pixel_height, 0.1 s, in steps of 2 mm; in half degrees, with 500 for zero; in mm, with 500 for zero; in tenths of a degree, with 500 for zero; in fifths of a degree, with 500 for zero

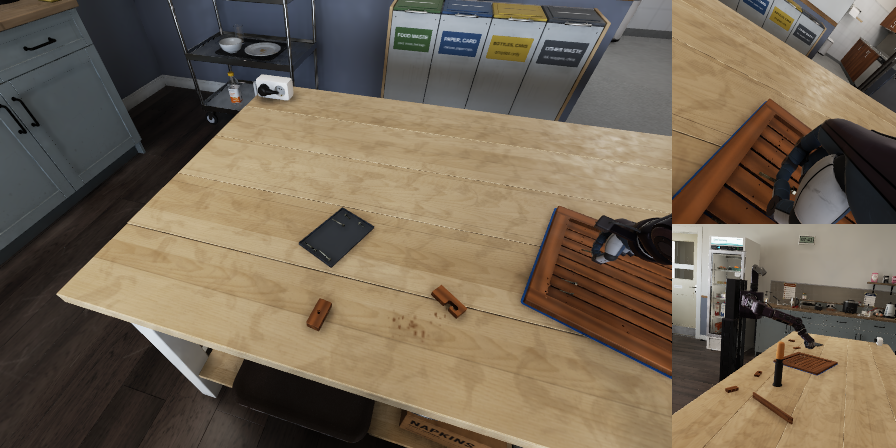R 478 478 367, -10 99 9, 58 -2 81, 0, tips 15 33 89, 17 43 92, 6 38 54, -8 36 48, -18 35 43. Base. Head 16 47. Camera 1307, 0 73 68, 100 0 0

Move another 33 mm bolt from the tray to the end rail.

R591256411t501503498i501497498m500500500r500499501l500500500
